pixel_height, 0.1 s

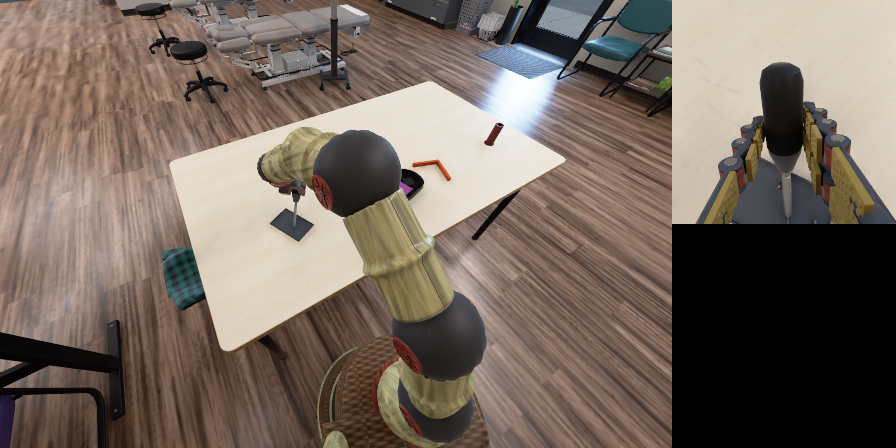R -148 681 661, 8 84 53, 99 -1 -13, 36. Base. Camera 793, 0 81 59, 100 0 0

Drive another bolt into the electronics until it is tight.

R295189113500499501464 B500500500
